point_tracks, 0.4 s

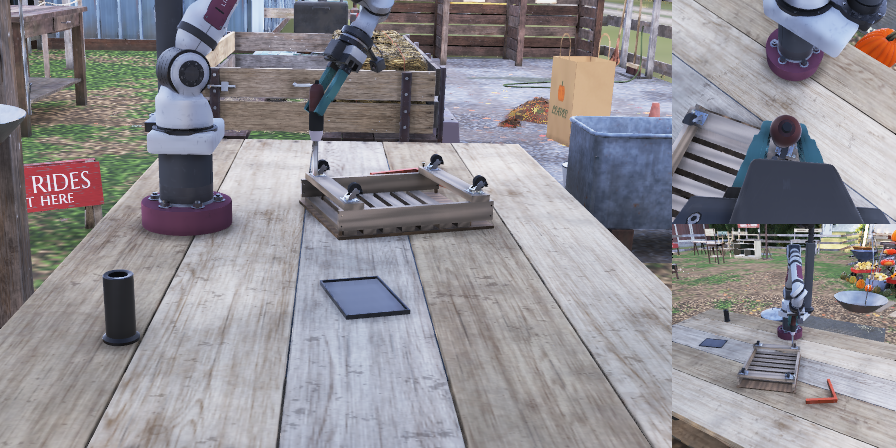R -40 -231 1738, -50 86 -7, -53 -25 81, 29. Camera 475, 2 -96 -28
0: (345.0, 55.5, 1.746)
1: (321.1, 108.6, 1.718)
2: (308.3, 105.0, 1.758)

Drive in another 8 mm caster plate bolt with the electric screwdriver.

0: (344.8, 57.6, 1.747)
1: (317.2, 109.8, 1.731)
2: (312.0, 108.3, 1.747)
